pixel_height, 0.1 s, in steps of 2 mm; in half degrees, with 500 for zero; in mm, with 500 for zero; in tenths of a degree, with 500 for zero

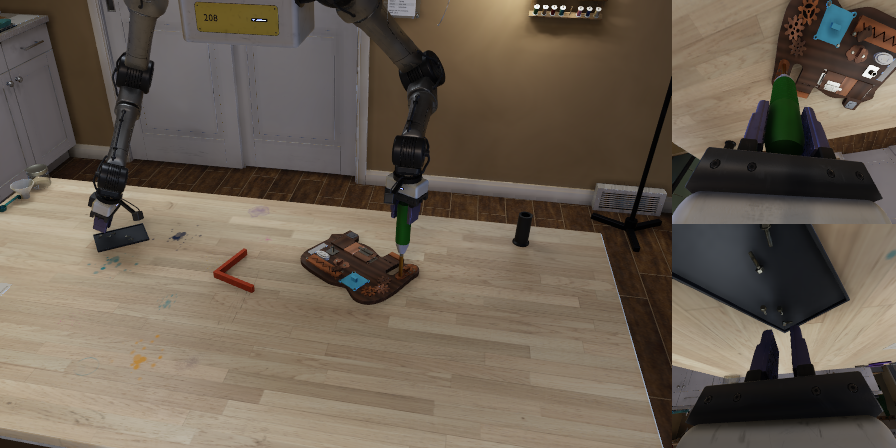R -695 973 1539, -38 92 4, -11 0 -99, 18. L 170 810 1325, 0 100 0, -77 0 64, 37. Base. Camera 1780, 0 53 85, 100 0 0

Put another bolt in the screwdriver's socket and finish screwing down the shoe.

R101227398500494500491 L404214484500500500463
